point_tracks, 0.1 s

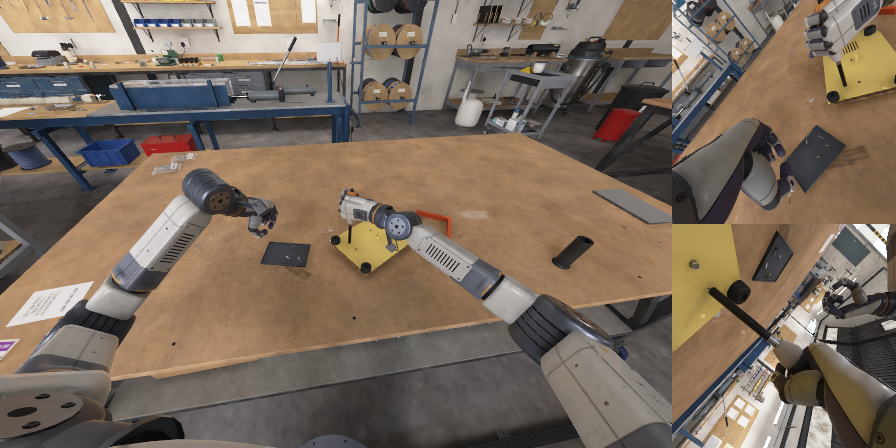R 38 -87 708, -14 -62 77, -98 19 -3, 0, tips 35 64 103, 20 38 67, 5 37 67, -9 33 63, -22 31 61. L -194 22 634, 0 75 66, -37 61 -69, 3, tips 18 -34 106, 18 -60 108, 6 -44 74, -10 -41 66, -21 -40 59. Base. Head 12 42. Camera 583, 0 -74 -67
0: (355.0, 218.4, 0.616)
1: (350.1, 194.8, 0.708)
2: (343.8, 195.9, 0.708)
3: (0.035, 0.064, 0.103)
4: (0.020, 0.038, 0.067)
5: (0.005, 0.037, 0.067)
6: (-0.009, 0.033, 0.063)
7: (-0.022, 0.031, 0.061)
10: (256.6, 195.6, 0.555)
11: (264.2, 233.5, 0.626)
12: (268.9, 228.3, 0.642)
13: (0.018, -0.034, 0.106)
14: (0.018, -0.060, 0.108)
15: (0.006, -0.044, 0.074)
16: (-0.010, -0.041, 0.066)
17: (-0.021, -0.040, 0.059)
base: (0.000, 0.000, 0.000)
head: (0.206, 0.731)

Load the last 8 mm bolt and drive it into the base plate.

0: (354.8, 219.9, 0.621)
1: (349.9, 196.1, 0.713)
2: (343.8, 197.3, 0.713)
3: (0.035, 0.066, 0.102)
4: (0.022, 0.047, 0.058)
5: (0.005, 0.046, 0.058)
6: (-0.010, 0.043, 0.052)
7: (-0.022, 0.040, 0.047)
10: (256.8, 195.6, 0.556)
11: (264.3, 233.4, 0.627)
12: (268.9, 228.3, 0.643)
13: (0.019, -0.035, 0.106)
15: (0.006, -0.043, 0.074)
16: (-0.010, -0.041, 0.065)
head: (0.205, 0.731)
